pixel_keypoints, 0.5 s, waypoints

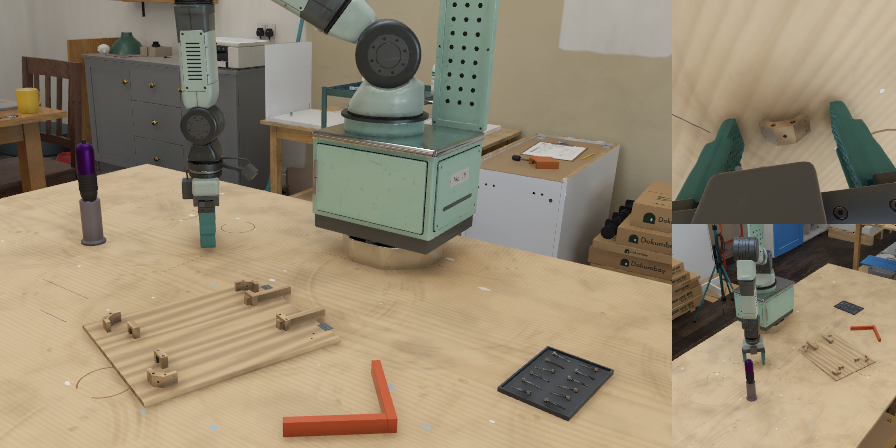R -256 20 1361, -2 95 32, -16 -32 93, 73. Camera 485, 2 -95 -33

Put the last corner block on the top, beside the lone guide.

R370431501372528506373507497
